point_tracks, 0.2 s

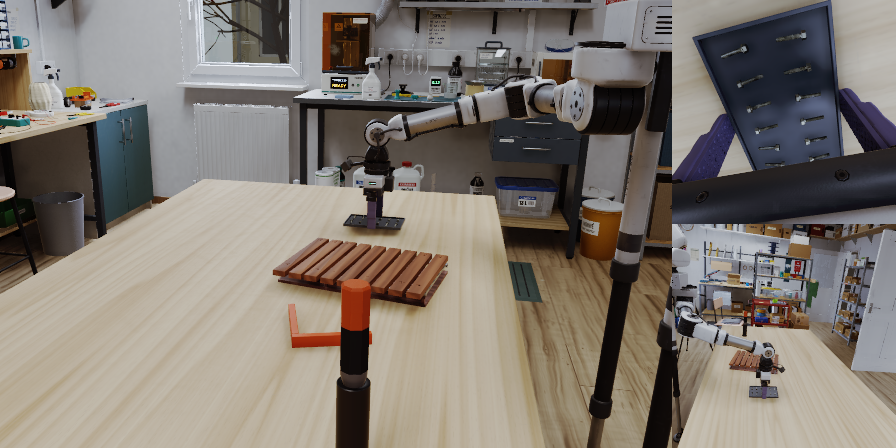R 102 -14 1646, -1 96 29, 23 -28 93, 96. Base. Camera 494, 1 -96 -29
0: (375.6, 172.3, 1.611)
1: (370.1, 223.7, 1.592)
2: (377.9, 211.7, 1.700)
base: (0.000, 0.000, 0.000)

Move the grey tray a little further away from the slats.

0: (379.8, 170.4, 1.616)
1: (372.1, 220.8, 1.603)
2: (384.1, 210.5, 1.697)
